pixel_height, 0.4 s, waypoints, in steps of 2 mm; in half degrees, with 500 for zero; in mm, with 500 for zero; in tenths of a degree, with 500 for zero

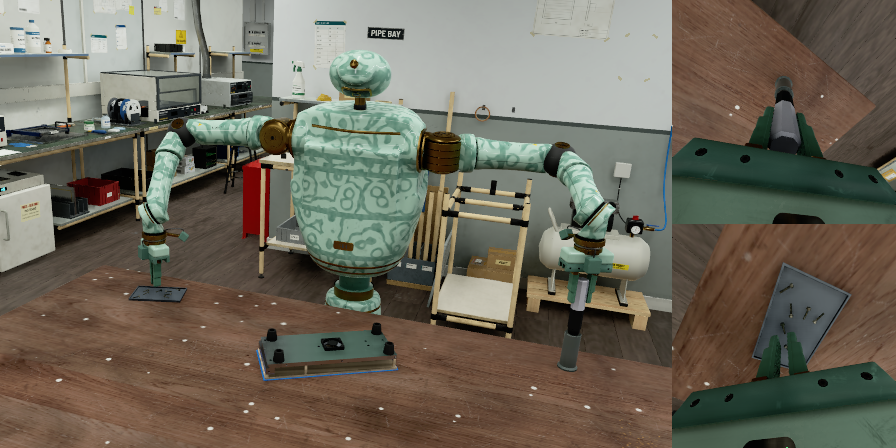R -496 716 1702, 0 100 0, 58 0 -81, 11. L 617 565 1373, 1 100 0, 100 -1 6, 29. Base. Camera 1515, 2 29 96, 100 -5 0

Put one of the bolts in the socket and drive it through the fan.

R155282397500500500503 L578298473500500501490 B500500500
